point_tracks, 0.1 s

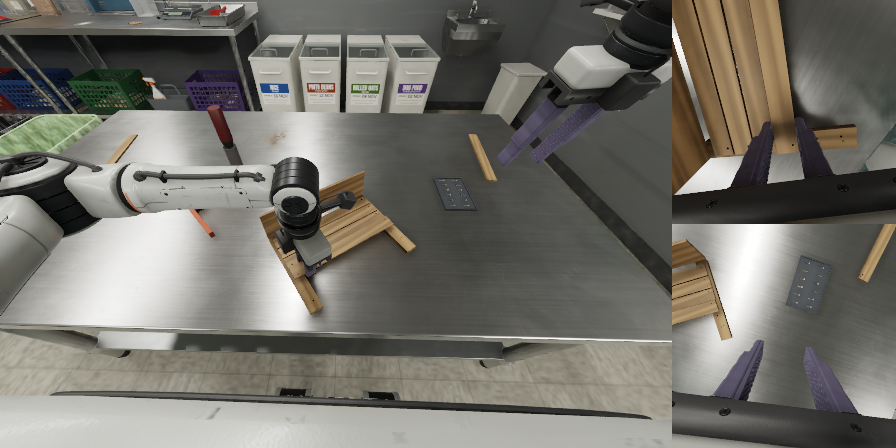R 344 -126 412, -3 46 89, 99 -11 9, 56. L -69 93 520, -6 55 83, 54 72 -44, 30. Base. Head 2 51. Camera 495, 0 -63 -78
0: (589.9, 90.1, 0.305)
1: (503.0, 156.1, 0.409)
2: (540.8, 152.8, 0.415)
10: (302.0, 237.1, 0.420)
11: (310.7, 271.9, 0.509)
12: (300.3, 254.7, 0.531)
base: (0.000, 0.000, 0.000)
head: (0.031, 0.887)

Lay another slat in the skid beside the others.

10: (302.1, 237.9, 0.422)
11: (310.1, 271.3, 0.512)
12: (301.0, 256.1, 0.531)
